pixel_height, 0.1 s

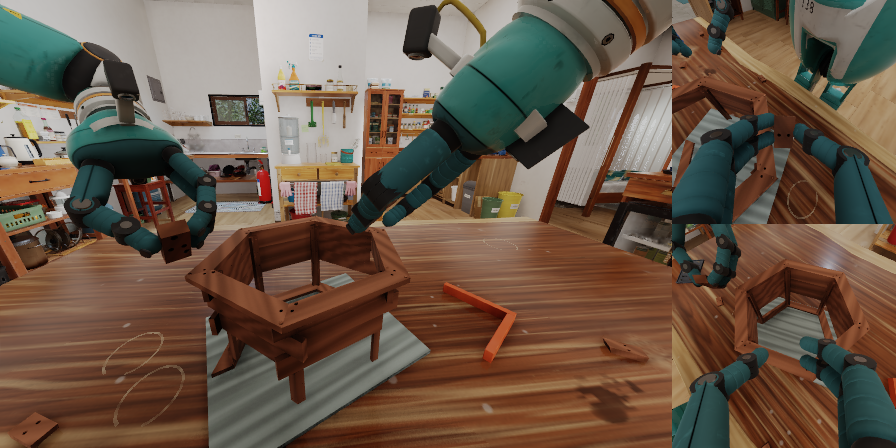R 39 62 204, -53 75 39, 60 1 80, 34, tips 0 -26 146, 12 25 147, -12 25 147. L -152 79 191, 58 63 -52, -68 2 -73, 18, tips 0 18 145, 12 -17 147, -12 -17 146. Base. Head -5 20. Camera 322, 0 34 94, 100 0 0

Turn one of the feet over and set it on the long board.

R397207261492526491501t500500500i500500500m500500500 L183229242511525509485t500496499i500504499m500504499 B500500500
